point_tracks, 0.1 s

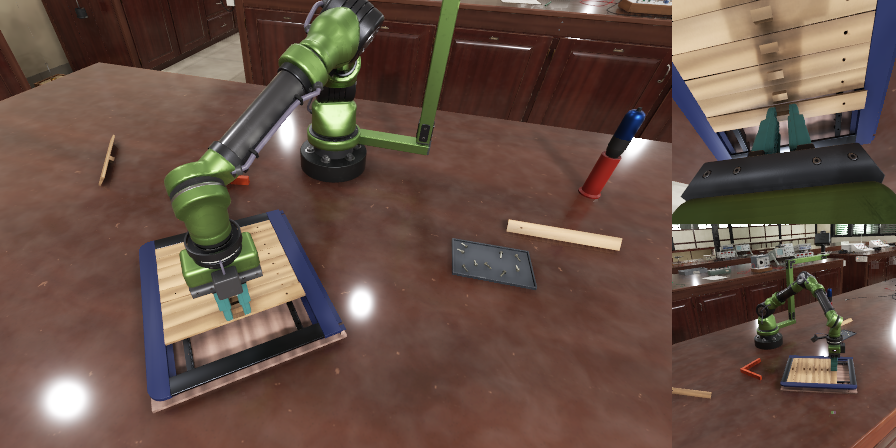R -154 126 554, 1 74 67, 91 -28 30, 17. Camera 508, 2 -75 -66
0: (217.1, 251.1, 0.474)
1: (223.0, 309.2, 0.549)
2: (246.7, 300.9, 0.559)

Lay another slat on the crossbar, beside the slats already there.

0: (218.1, 252.4, 0.475)
1: (228.2, 308.4, 0.552)
2: (241.1, 303.9, 0.559)
